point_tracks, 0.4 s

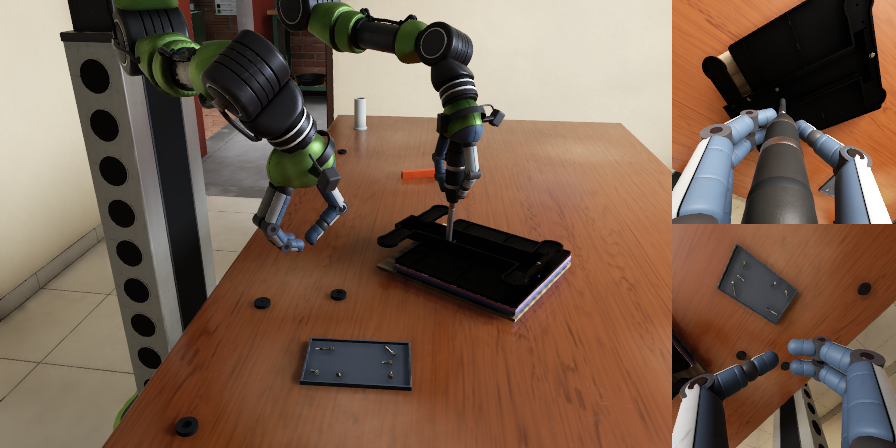R -45 28 739, -2 92 39, -83 20 -52, 9, tips 0 -14 130, 12 13 131, -12 13 131. L 210 -66 980, 2 90 44, 32 41 -85, 20, tips 0 19 145, 12 -17 146, -12 -20 146. Base. Camera 511, -2 -91 -42
0: (300.8, 156.8, 0.692)
1: (310.7, 242.1, 0.747)
2: (291.6, 247.0, 0.732)
3: (0.000, -0.014, 0.130)
4: (0.012, 0.013, 0.131)
5: (-0.012, 0.013, 0.131)
10: (460.3, 118.2, 0.928)
11: (460.6, 189.4, 0.963)
12: (449.1, 181.3, 0.998)
13: (0.000, 0.019, 0.145)
14: (0.012, -0.017, 0.146)
15: (-0.012, -0.020, 0.146)
base: (0.000, 0.000, 0.000)

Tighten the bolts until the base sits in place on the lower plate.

0: (300.7, 156.8, 0.693)
1: (310.7, 242.1, 0.747)
2: (291.4, 247.0, 0.732)
3: (0.000, -0.013, 0.130)
4: (0.012, 0.012, 0.131)
5: (-0.012, 0.012, 0.131)
10: (460.0, 119.2, 0.928)
11: (458.1, 188.7, 0.970)
12: (450.9, 183.6, 0.992)
13: (0.000, -0.010, 0.129)
14: (0.012, 0.006, 0.135)
15: (-0.012, 0.010, 0.130)
